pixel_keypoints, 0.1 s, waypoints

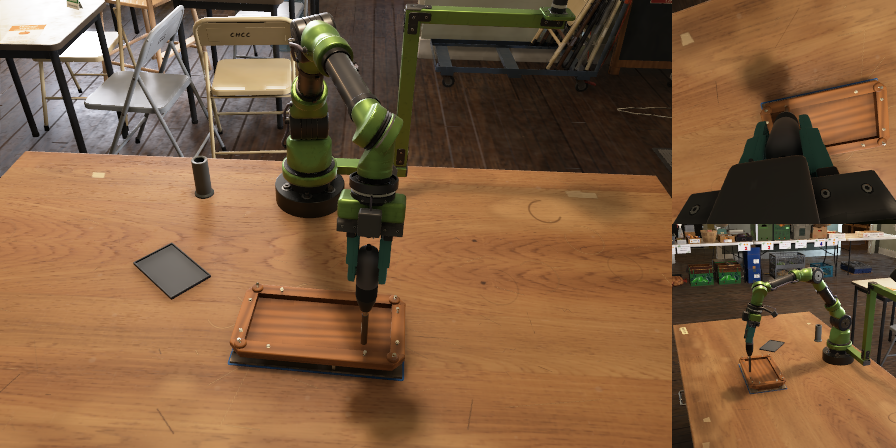R 48 72 871, -4 91 40, -99 -9 11, 35. Camera 830, 1 -79 -61

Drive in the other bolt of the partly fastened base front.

R535460500545571501515567499
